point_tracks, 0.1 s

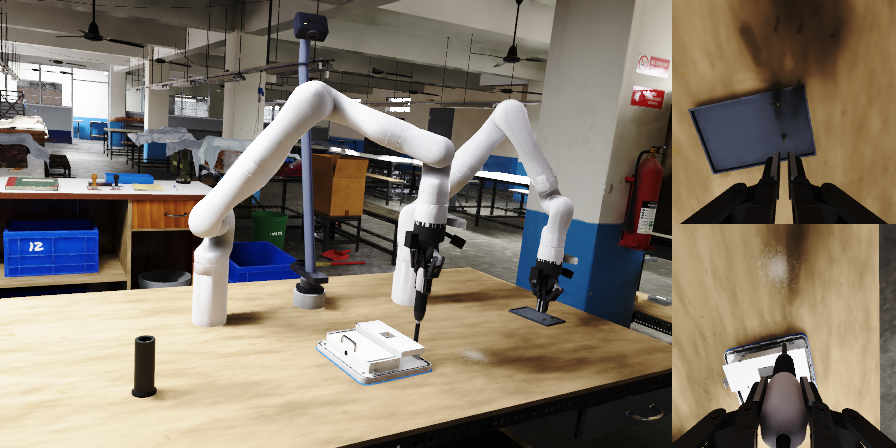R 208 137 1298, -9 98 18, 31 20 -93, 34. L 648 251 1702, -8 98 18, 37 20 -91, 8. Camera 551, 8 -98 -18
0: (428.1, 231.2, 1.277)
1: (416.9, 277.0, 1.324)
2: (427.3, 283.6, 1.273)
10: (547.5, 266.1, 1.680)
11: (544.8, 304.6, 1.689)
12: (538.5, 301.7, 1.714)

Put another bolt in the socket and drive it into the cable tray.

0: (427.1, 234.8, 1.279)
1: (419.1, 282.5, 1.310)
2: (422.9, 285.0, 1.291)
10: (547.6, 266.2, 1.680)
11: (545.0, 304.7, 1.688)
12: (538.4, 301.6, 1.715)
